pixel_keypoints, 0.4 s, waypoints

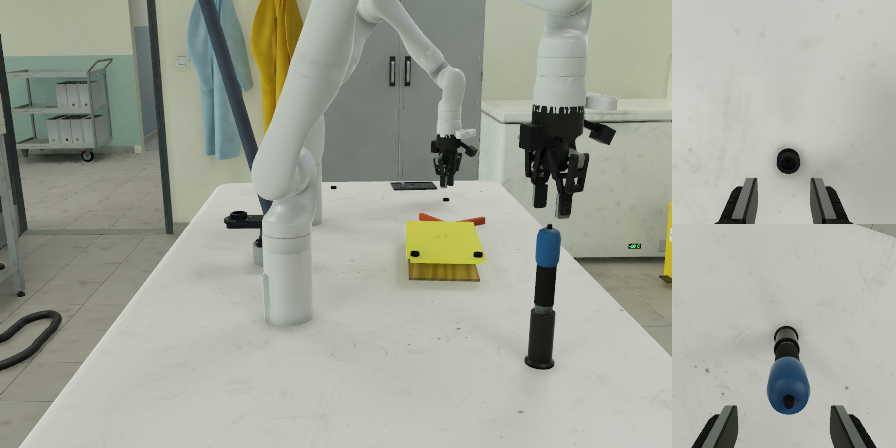R 334 -37 1076, 1 96 28, 27 27 -92, 59. L 350 -140 2183, 1 96 28, -65 22 -73, 34. Camera 1303, -1 -96 -28

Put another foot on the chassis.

L610395504
